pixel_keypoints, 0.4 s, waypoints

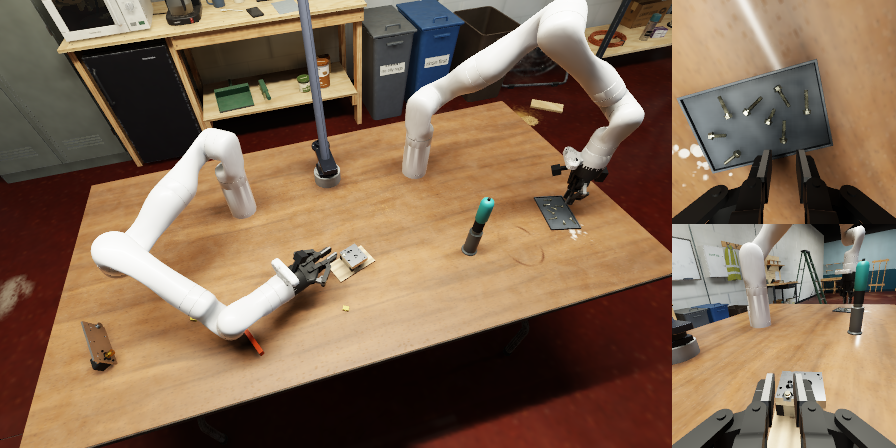R -25 91 998, 72 -47 51, 69 58 -44, 17. L 772 -93 1161, 6 65 76, 24 -75 62, 23. Camera 923, -5 -65 -76

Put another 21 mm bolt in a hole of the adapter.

R457581500 L747418504730454501731464507
